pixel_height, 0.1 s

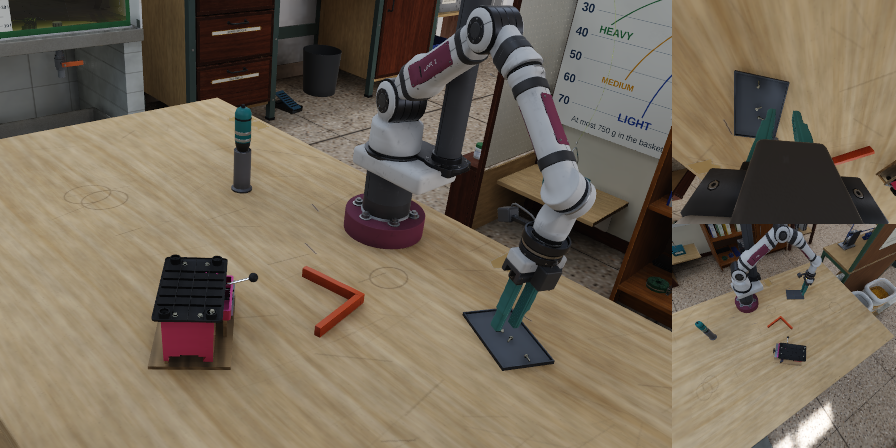R 330 623 841, -11 99 9, -91 -7 -40, 24. Camera 699, 5 49 87, 100 -9 0

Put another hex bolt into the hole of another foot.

R523330055492506491500
